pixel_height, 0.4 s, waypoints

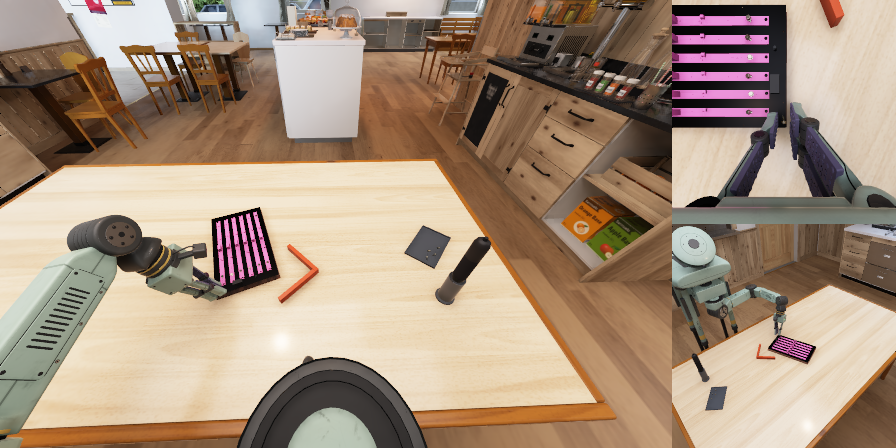R -305 511 281, 31 94 14, 39 1 -92, 15. Base. Head -2 45. Camera 558, 0 71 71, 100 0 0

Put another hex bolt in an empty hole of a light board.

R211289042521500451500 B500500500
